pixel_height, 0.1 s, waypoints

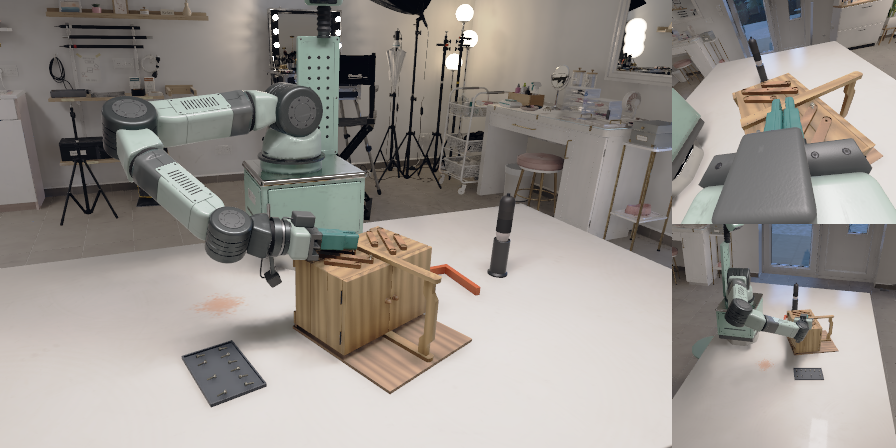R 32 358 865, 93 16 33, 34 -3 -94, 6. Camera 549, 1 35 94, 100 -2 0

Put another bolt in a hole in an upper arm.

R349240188500500501494
